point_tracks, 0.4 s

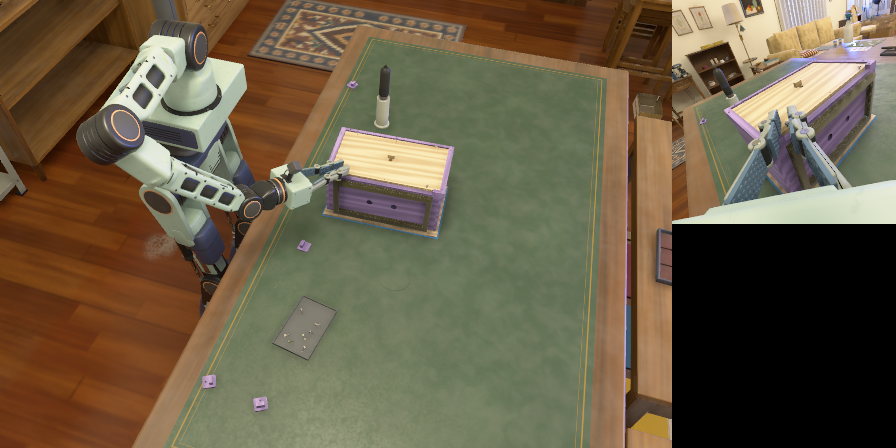R 8 -141 1496, 78 -33 53, 61 61 -51, 13. Base. Camera 2000, -1 -64 -77
0: (300.2, 181.3, 1.431)
1: (334.3, 163.8, 1.504)
2: (342.3, 171.2, 1.487)
base: (0.000, 0.000, 0.000)

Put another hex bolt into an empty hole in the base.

0: (298.6, 179.9, 1.424)
1: (333.1, 162.7, 1.497)
2: (341.0, 170.3, 1.480)
